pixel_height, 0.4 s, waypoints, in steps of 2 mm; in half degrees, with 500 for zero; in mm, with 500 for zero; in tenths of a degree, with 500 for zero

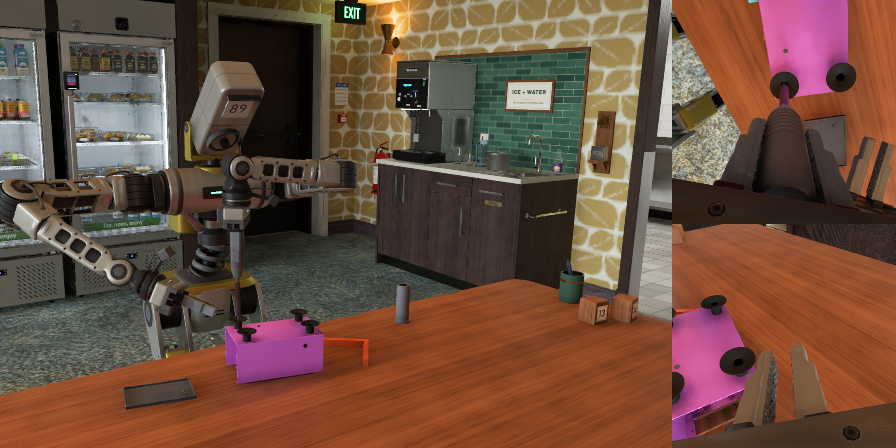R -263 456 1300, 93 35 -7, 0 -18 -98, 14. L -226 367 1435, -1 100 0, 0 0 -100, 32. Base. Camera 1411, 0 20 98, 100 -2 0

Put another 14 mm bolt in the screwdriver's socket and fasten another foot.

R210308478500501500500 L236256519500500500490 B499500500
